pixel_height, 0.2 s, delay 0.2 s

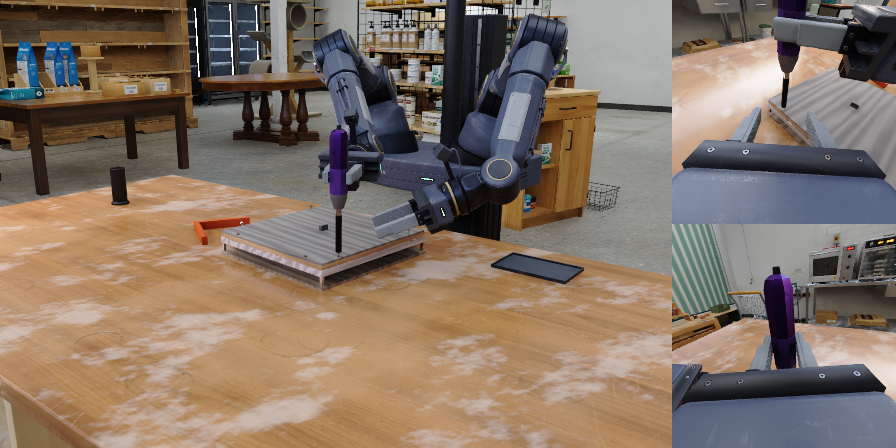R 4 232 1118, -23 2 -97, -97 -1 23, 30. L 80 321 1122, -93 36 -1, -2 0 100, 64. Base. Camera 431, 0 27 96, 100 0 0

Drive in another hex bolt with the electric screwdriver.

R338179194500500500470 L380224110 B500500500
